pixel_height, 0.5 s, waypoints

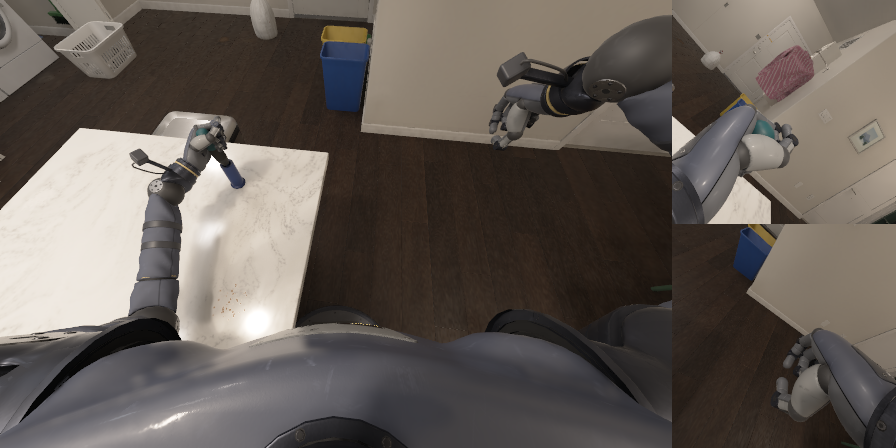R 319 324 365, 1 100 0, 18 0 98, 6, tips 18 32 106, 18 62 108, 6 44 74, -10 41 66, -21 39 60. L -273 397 487, 92 -13 37, 38 10 -92, 0, tips 36 -66 101, 20 -37 70, 5 -34 69, -9 -31 66, -22 -31 66. Base. Camera 598, 0 89 47, 100 0 0

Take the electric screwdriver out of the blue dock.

R491138275500500500501i500500500m500500500r500499500l500500500 L216101274499500501500t497493497i499491484m500490488r501491480l500491479 B500500500
